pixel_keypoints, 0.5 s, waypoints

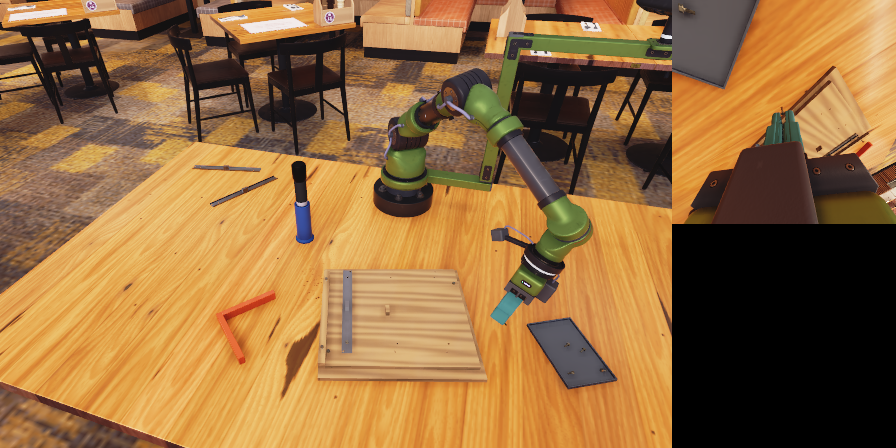R 320 174 845, -33 79 53, -57 28 -77, 6. Camera 720, -2 -80 -60

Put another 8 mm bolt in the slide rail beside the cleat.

R626539598577579571576586575
